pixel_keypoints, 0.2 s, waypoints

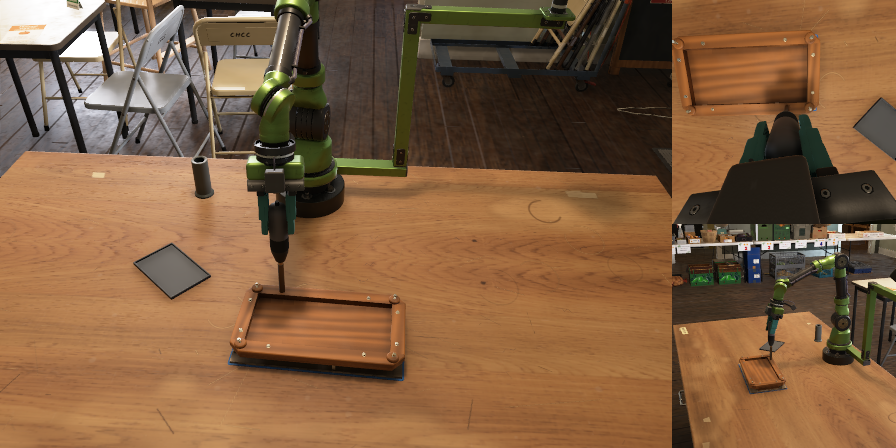R -102 3 1017, 0 92 40, -100 2 -4, 34. Camera 830, 1 -79 -61

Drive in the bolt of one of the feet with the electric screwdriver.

R439407502454503502429503503
